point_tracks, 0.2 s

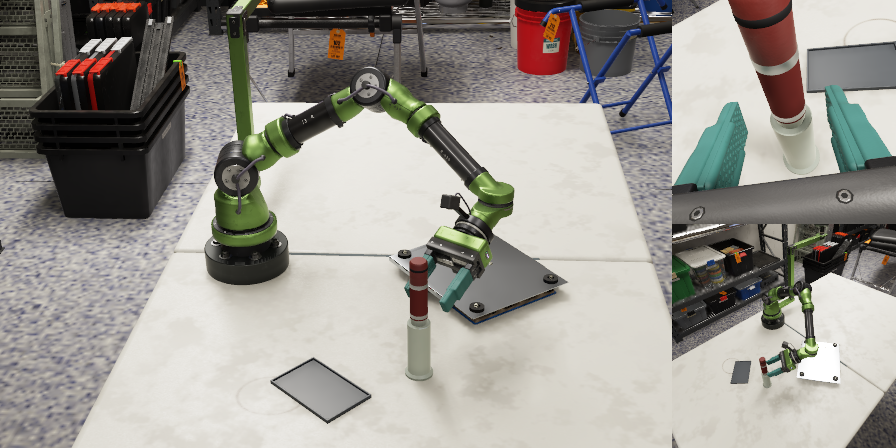R 154 117 1633, -56 73 -39, -76 -28 58, 60. Camera 1019, -4 -88 -47
0: (465.7, 240.3, 1.680)
1: (448.5, 301.9, 1.610)
2: (408.7, 286.4, 1.657)

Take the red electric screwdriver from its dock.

0: (458.3, 250.2, 1.671)
1: (440.7, 312.7, 1.601)
2: (400.9, 296.7, 1.648)
